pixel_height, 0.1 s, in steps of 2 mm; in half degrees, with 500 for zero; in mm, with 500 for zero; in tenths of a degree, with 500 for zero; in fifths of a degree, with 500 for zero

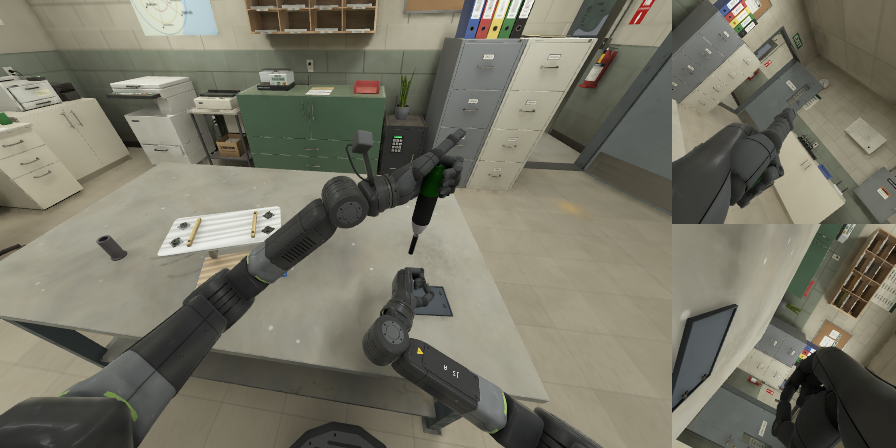R 235 494 332, 93 21 30, -30 0 95, 0, tips 18 40 106, 19 53 107, 7 44 69, -10 41 61, -21 40 56. L 230 185 330, 92 -4 -40, -39 12 -91, 0, tips 65 -95 80, 21 -39 73, 5 -38 75, -11 -35 74, -29 -44 76. Base. Head 7 38. Camera 1377, 0 65 76, 100 1 0

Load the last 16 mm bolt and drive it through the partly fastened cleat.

R428284442500500500501t500501500i500498499m500500500r500500500l499500499 L495196583500502501501t499500500i500499496m500499495r500499495l500500498 B500500500
